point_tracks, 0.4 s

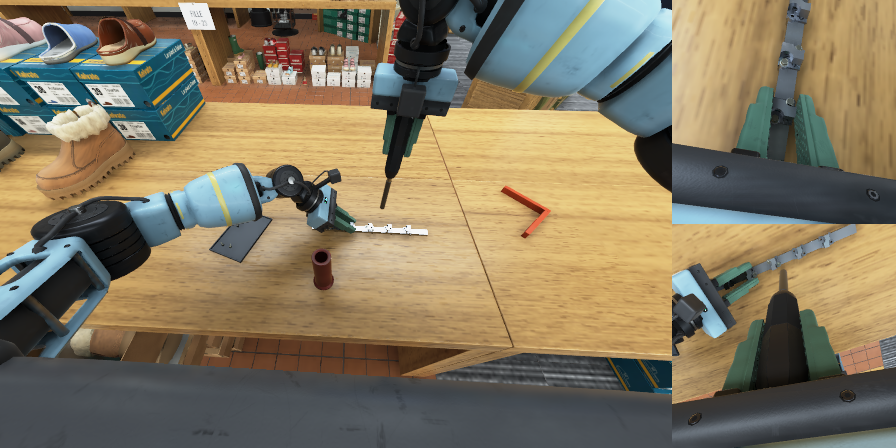R 111 -138 414, -1 62 79, 98 18 -13, 27. L 38 2 611, 74 45 51, -6 79 -61, 19. Base. Camera 1271, 0 -61 -80
0: (415.2, 70.5, 0.320)
1: (383.2, 144.6, 0.417)
2: (409.7, 148.1, 0.411)
10: (314.1, 201.3, 0.550)
11: (349.1, 229.7, 0.599)
12: (349.5, 217.9, 0.622)
base: (0.000, 0.000, 0.000)

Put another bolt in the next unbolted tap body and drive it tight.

0: (435.4, 55.7, 0.310)
1: (405.6, 136.2, 0.405)
2: (417.2, 137.7, 0.402)
10: (312.8, 198.4, 0.541)
11: (348.6, 229.3, 0.586)
12: (348.7, 214.0, 0.618)
